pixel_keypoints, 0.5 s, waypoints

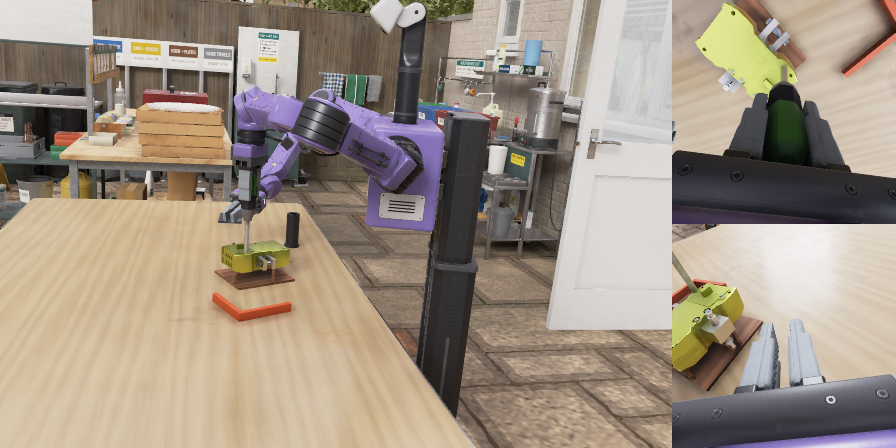R -296 -23 1767, -40 47 -78, -91 -16 37, 14. L -209 -73 1516, -8 97 25, -32 21 -92, 33. Base. Camera 1320, 7 -96 -25

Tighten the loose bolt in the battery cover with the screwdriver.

R416459500 L414371499408447501417442496 B500500500
